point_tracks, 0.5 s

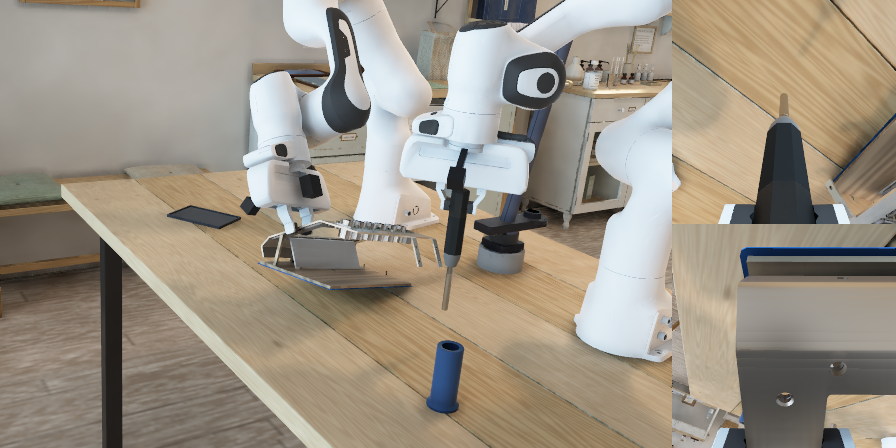R -65 6 1363, 20 96 -18, 52 6 85, 33. L 198 -32 1251, -8 94 33, -96 -16 24, 28. Camera 595, 8 -95 -31
0: (285.0, 161.6, 1.386)
1: (289.2, 225.7, 1.341)
2: (306.1, 227.3, 1.386)
10: (468.4, 130.0, 1.212)
11: (443.5, 200.8, 1.257)
12: (473.1, 205.5, 1.245)

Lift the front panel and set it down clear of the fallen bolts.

0: (286.1, 158.0, 1.386)
1: (295.8, 222.3, 1.355)
2: (302.0, 223.1, 1.372)
10: (468.4, 129.4, 1.211)
11: (452.1, 201.6, 1.253)
12: (464.5, 203.6, 1.248)
